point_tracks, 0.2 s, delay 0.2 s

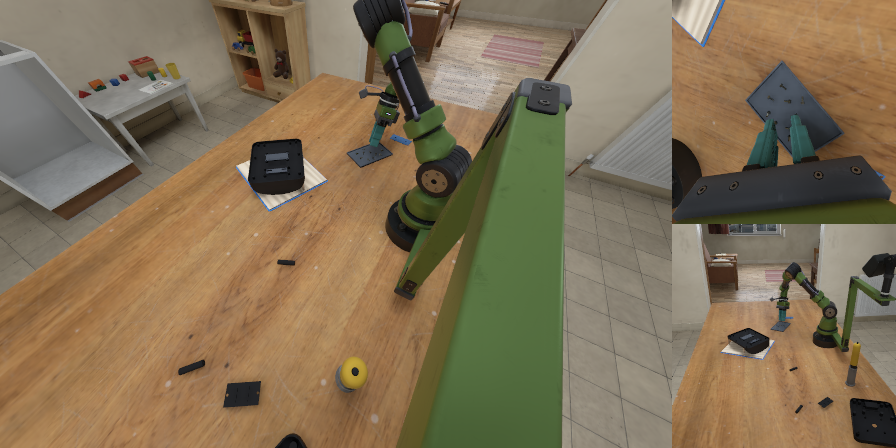R 138 -300 811, -26 73 63, 2 -65 76, 22. Camera 537, 0 -59 -81
0: (386.4, 104.9, 0.735)
1: (373.7, 142.4, 0.795)
2: (372.4, 138.1, 0.826)

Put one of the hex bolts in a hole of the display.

0: (386.5, 102.8, 0.747)
1: (373.4, 139.9, 0.790)
2: (369.1, 136.6, 0.822)
